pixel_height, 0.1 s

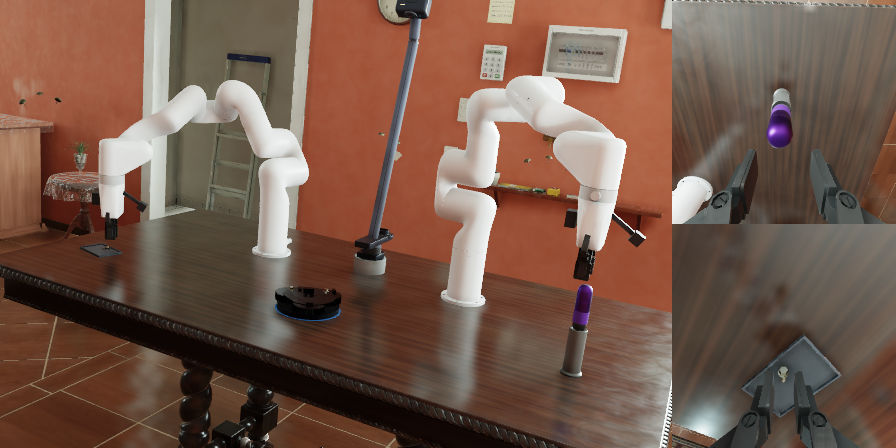R -646 583 2110, 1 100 -1, 8 -1 -100, 20. L 577 398 1468, -1 100 0, -46 0 -89, 52. Camera 649, 2 23 97, 100 -9 0

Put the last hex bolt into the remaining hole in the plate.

R110231060 L583266252
